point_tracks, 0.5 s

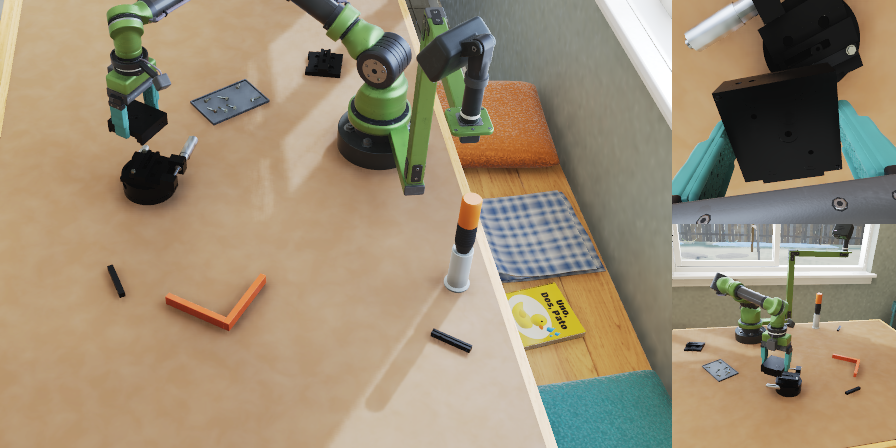R -390 -207 1926, -4 71 70, -49 59 -64, 82. Camera 1354, 4 -71 -70
0: (129.8, 66.9, 1.842)
1: (152.0, 104.0, 1.958)
2: (119.7, 131.2, 1.894)

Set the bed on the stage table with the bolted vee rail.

0: (135.7, 96.3, 1.822)
1: (150.3, 131.0, 1.939)
2: (133.5, 160.7, 1.875)
